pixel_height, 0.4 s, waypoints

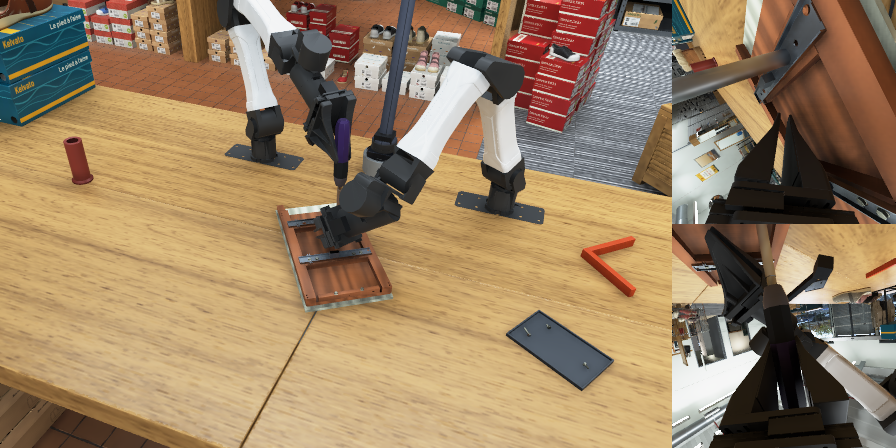R 28 547 980, 48 42 -77, 84 1 54, 27. L -9 691 919, -78 58 24, 39 75 -54, 10. Camera 725, 2 59 81, 100 -3 0

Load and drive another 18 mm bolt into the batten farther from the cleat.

R340154180500501499490 L319231034500500500501
